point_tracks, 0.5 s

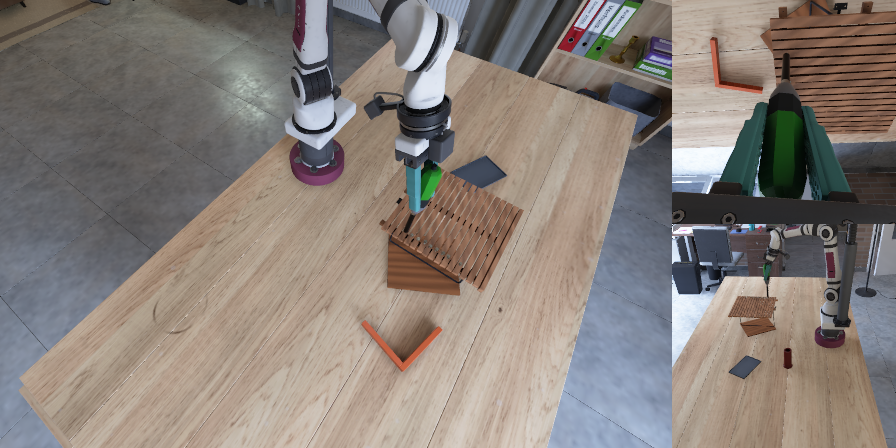R 150 -47 512, 20 65 73, 70 -62 35, 31. Camera 725, 0 -50 -87
0: (421.9, 136.3, 0.424)
1: (412.0, 204.6, 0.503)
2: (429.6, 187.6, 0.521)

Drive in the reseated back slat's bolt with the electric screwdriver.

0: (421.7, 136.4, 0.425)
1: (417.3, 199.4, 0.509)
2: (424.3, 192.7, 0.516)
